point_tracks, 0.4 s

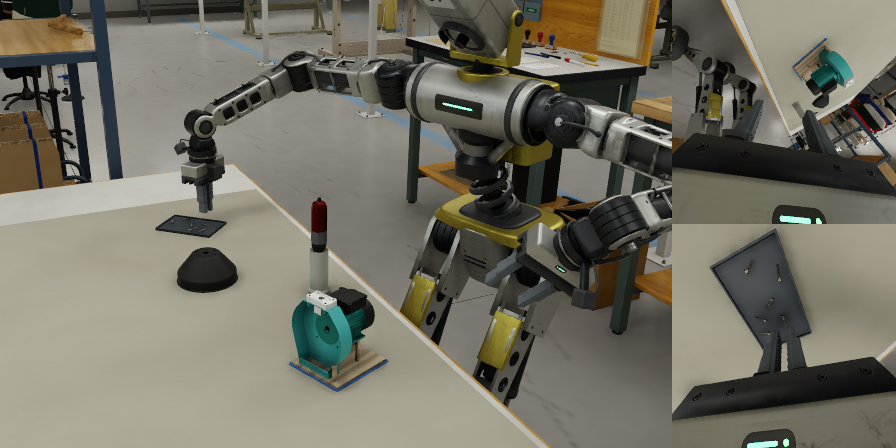R -321 -43 1861, 0 92 38, 48 -33 81, 9. L 266 99 1158, -54 48 69, -81 -52 -27, 56. Base. Camera 724, 1 -93 -38
0: (201.7, 159.0, 1.816)
1: (201.1, 207.5, 1.849)
2: (208.4, 203.7, 1.873)
10: (567.2, 251.4, 1.075)
11: (489.7, 274.9, 1.148)
12: (526.8, 299.4, 1.168)
base: (0.000, 0.000, 0.000)

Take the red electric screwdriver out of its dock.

0: (201.8, 158.5, 1.816)
1: (201.1, 207.0, 1.850)
2: (208.6, 203.2, 1.874)
10: (567.3, 251.0, 1.075)
11: (489.7, 274.5, 1.147)
12: (526.9, 299.0, 1.168)
